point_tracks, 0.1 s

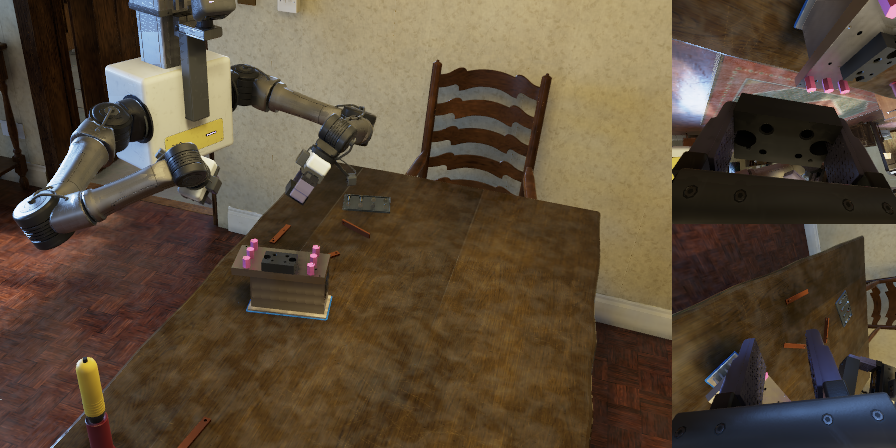R -303 -82 1617, 9 25 96, 38 -90 20, 40. L -93 -83 1699, -57 80 21, 7 30 -95, 77. Base. Camera 1046, 4 -86 -51
0: (192.3, 172.1, 1.501)
1: (201.6, 199.7, 1.611)
2: (212.1, 177.0, 1.622)
10: (324.7, 150.1, 1.675)
11: (297.8, 194.7, 1.653)
12: (297.1, 184.8, 1.746)
base: (0.000, 0.000, 0.000)

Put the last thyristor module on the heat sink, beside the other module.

0: (176.8, 176.7, 1.492)
1: (187.2, 204.1, 1.602)
2: (197.9, 181.3, 1.614)
10: (322.6, 152.7, 1.661)
11: (293.7, 196.2, 1.653)
12: (298.4, 188.6, 1.733)
